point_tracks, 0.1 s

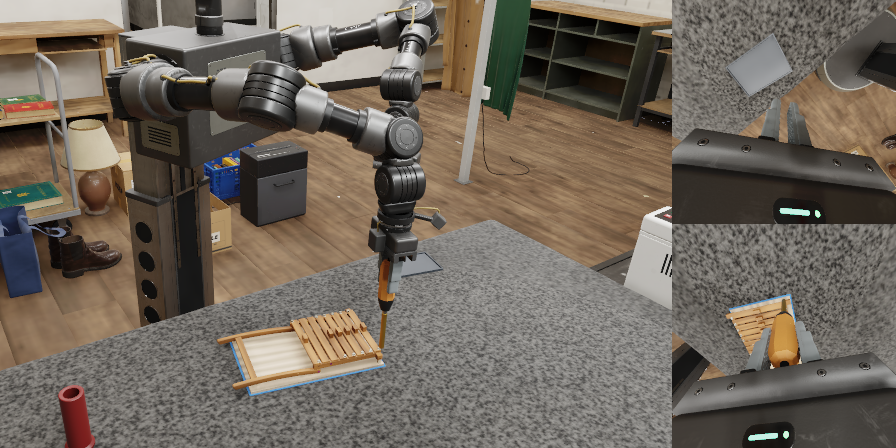R 102 113 1217, -7 90 43, 36 42 -83, 31. L 147 -73 1601, -5 90 44, -94 -20 29, 12. Base. Camera 829, 5 -90 -44
0: (393.6, 225.5, 1.165)
1: (381.4, 274.1, 1.238)
2: (392.7, 287.3, 1.195)
10: (396.7, 150.7, 1.548)
11: (386.3, 193.6, 1.606)
12: (398.0, 195.9, 1.597)
base: (0.000, 0.000, 0.000)

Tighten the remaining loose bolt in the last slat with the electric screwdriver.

0: (393.0, 228.6, 1.167)
1: (383.6, 280.8, 1.227)
2: (388.0, 286.0, 1.210)
10: (397.0, 150.9, 1.547)
11: (386.5, 193.8, 1.605)
12: (398.3, 196.1, 1.596)
